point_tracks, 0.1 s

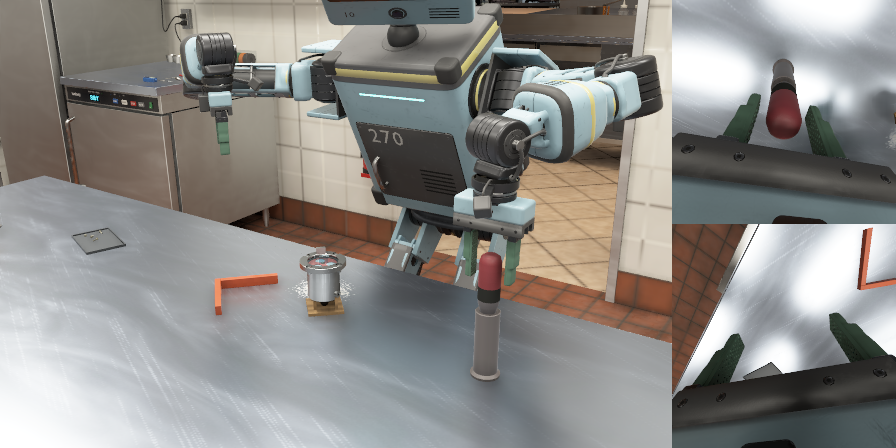R -255 -182 1598, 3 94 34, 21 33 -92, 102. L 238 74 1089, 2 94 34, -80 -19 57, 54. Base. Camera 630, -3 -94 -34
0: (217.6, 89.4, 1.557)
1: (220.7, 136.9, 1.654)
2: (224.1, 148.8, 1.542)
10: (493.5, 196.8, 1.048)
11: (467.4, 265.4, 1.110)
12: (511.7, 276.4, 1.068)
base: (0.000, 0.000, 0.000)

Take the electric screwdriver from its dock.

0: (217.5, 89.5, 1.557)
1: (220.6, 136.9, 1.654)
2: (224.0, 148.8, 1.542)
10: (492.8, 212.9, 1.055)
11: (466.8, 280.2, 1.117)
12: (510.9, 291.7, 1.076)
